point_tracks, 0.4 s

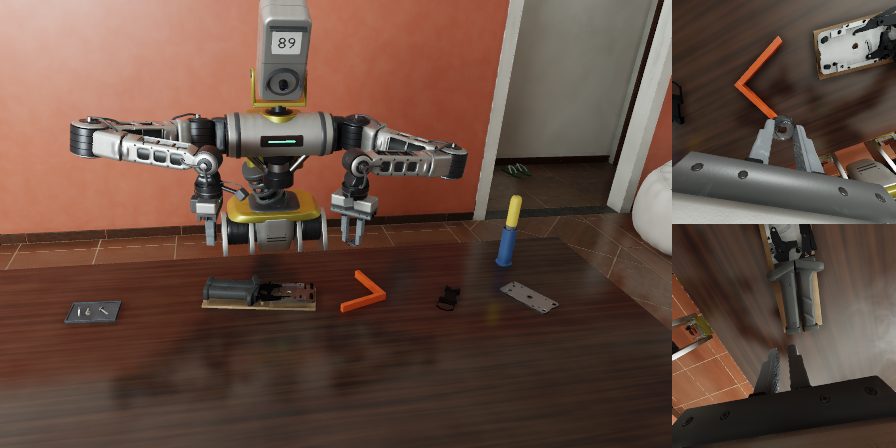R -315 37 1431, -5 90 43, 3 44 -90, 13. L 42 36 1479, -5 90 44, -90 -23 37, 27. Base. Camera 823, 5 -90 -44
0: (208.6, 193.8, 1.379)
1: (211.8, 234.5, 1.446)
2: (209.6, 240.6, 1.417)
10: (353.8, 194.7, 1.426)
11: (342.8, 234.7, 1.488)
12: (359.2, 239.0, 1.471)
base: (0.000, 0.000, 0.000)

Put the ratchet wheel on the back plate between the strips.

0: (208.9, 193.9, 1.379)
1: (211.9, 234.6, 1.446)
2: (209.7, 240.6, 1.416)
10: (320.3, 201.1, 1.385)
11: (314.4, 243.5, 1.440)
12: (322.3, 244.8, 1.436)
